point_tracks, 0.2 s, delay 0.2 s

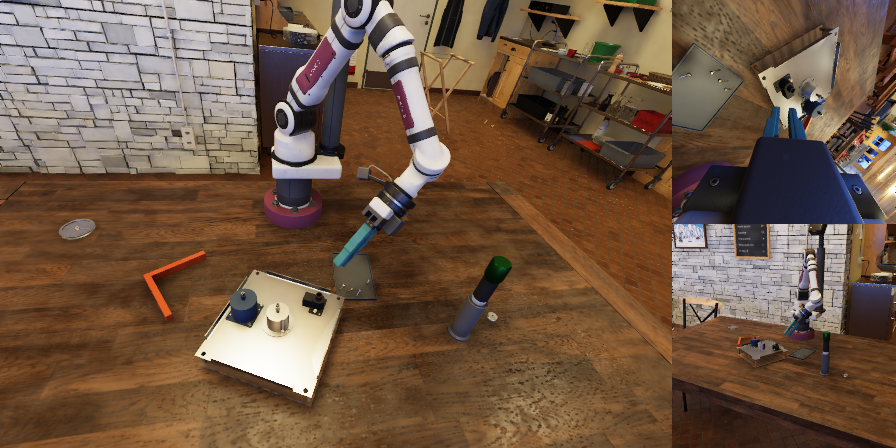R 13 70 604, -63 75 22, -44 -10 -89, 12. Camera 1329, 11 -77 -62
0: (382.4, 212.4, 0.577)
1: (344.9, 258.7, 0.618)
2: (338.2, 258.8, 0.590)

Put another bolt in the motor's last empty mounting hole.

0: (395.1, 217.3, 0.611)
1: (356.2, 257.6, 0.657)
2: (356.8, 264.0, 0.627)
